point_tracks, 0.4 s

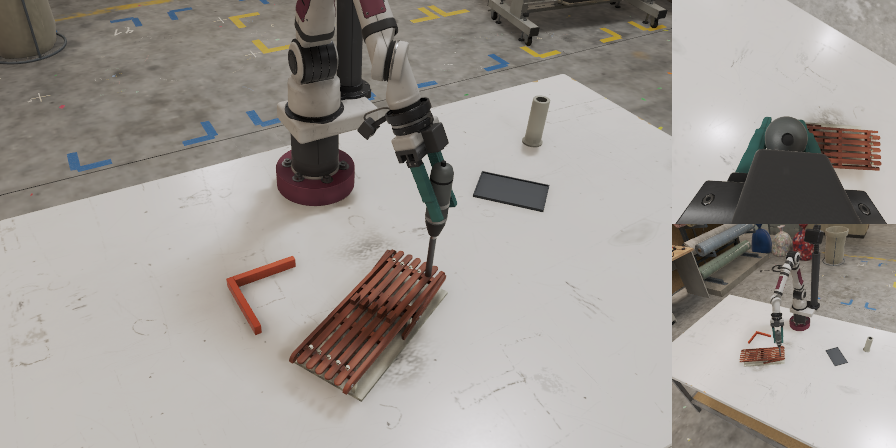R 169 -27 1024, 37 86 34, -58 51 -64, 36. Camera 827, 0 -78 -63
0: (416.9, 136.9, 0.983)
1: (450.2, 197.4, 1.042)
2: (433.4, 214.6, 1.007)

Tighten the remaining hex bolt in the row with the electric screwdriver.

0: (416.7, 136.3, 0.985)
1: (448.6, 198.3, 1.040)
2: (434.8, 212.4, 1.011)
